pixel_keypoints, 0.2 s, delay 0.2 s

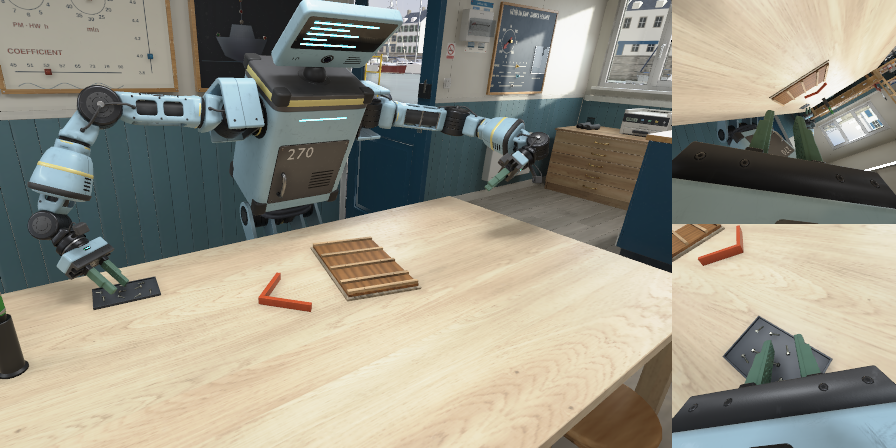R -529 146 1000, 73 68 5, -26 35 -90, 30. L 504 -128 1347, -78 62 -10, -9 -27 -96, 28. Base. Camera 1321, 3 -93 -37

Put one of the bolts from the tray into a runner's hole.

R244544501289586502275601502 L680407500
